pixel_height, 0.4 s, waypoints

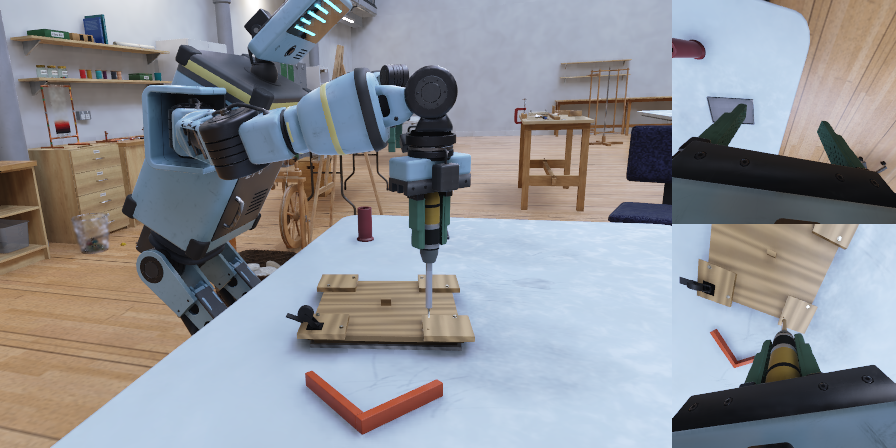R 129 206 717, -1 100 2, 89 0 45, 30. L 179 153 1577, 0 100 1, 30 -1 95, 100. Base. Camera 385, -1 24 97, 100 4 0

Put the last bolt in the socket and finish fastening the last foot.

R428242171500500500471 L394145232 B500500500
